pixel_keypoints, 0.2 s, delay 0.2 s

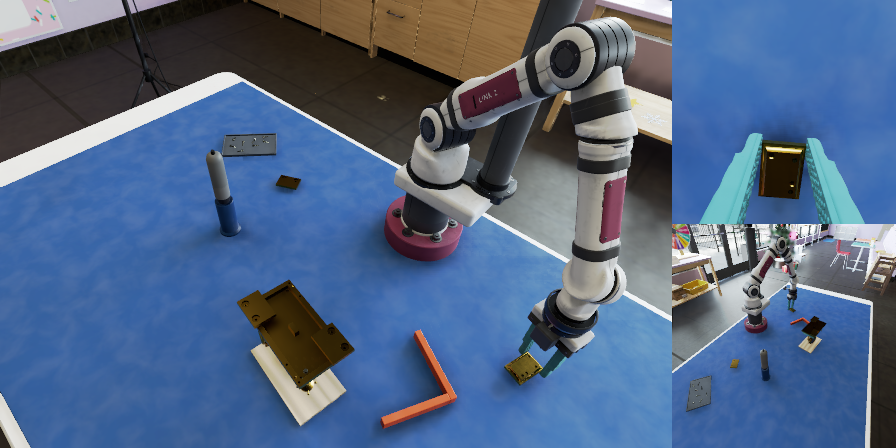R 348 235 744, 4 67 74, 49 64 -59, 37. Camera 724, 2 -69 -73

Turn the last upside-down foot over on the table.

R716656463698664479721700485
